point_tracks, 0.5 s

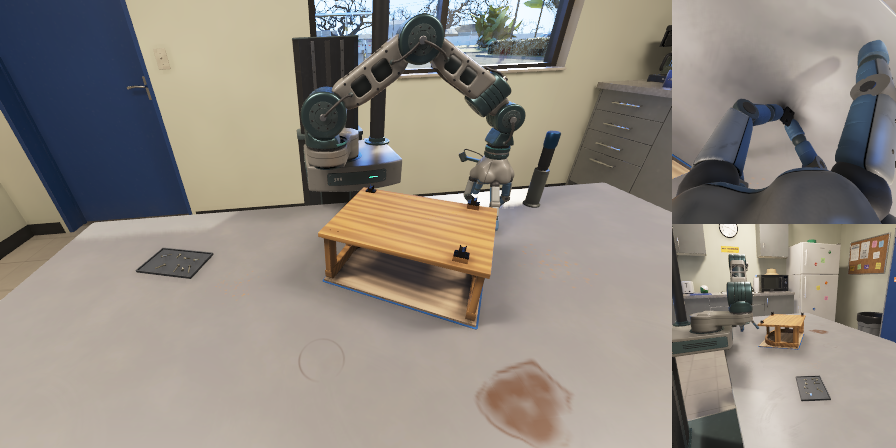R 433 -44 891, 4 86 50, 98 6 -17, 11, tips 0 -15 158, 113 0 146, 0 15 158, -113 0 147. Base. Camera 448, -4 -86 -51
0: (491.5, 169.1, 0.830)
1: (476.9, 207.8, 0.893)
2: (488.1, 208.3, 0.888)
3: (0.000, -0.015, 0.158)
4: (0.113, 0.000, 0.146)
5: (0.000, 0.015, 0.158)
6: (-0.113, 0.000, 0.147)
base: (0.000, 0.000, 0.000)

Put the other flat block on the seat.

0: (492.2, 164.1, 0.822)
1: (479.3, 203.6, 0.884)
2: (486.7, 203.9, 0.880)
3: (0.000, -0.011, 0.156)
4: (0.113, 0.000, 0.147)
5: (0.000, 0.008, 0.155)
6: (-0.115, 0.000, 0.146)
